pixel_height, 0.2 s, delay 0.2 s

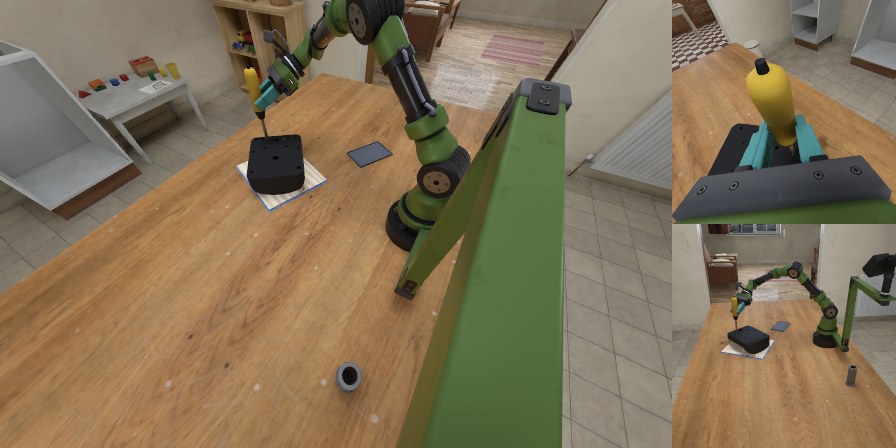R -227 323 681, -77 52 -37, -43 -1 90, 33. Camera 537, 0 81 59, 100 0 0

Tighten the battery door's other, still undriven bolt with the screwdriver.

R258100215500500498467
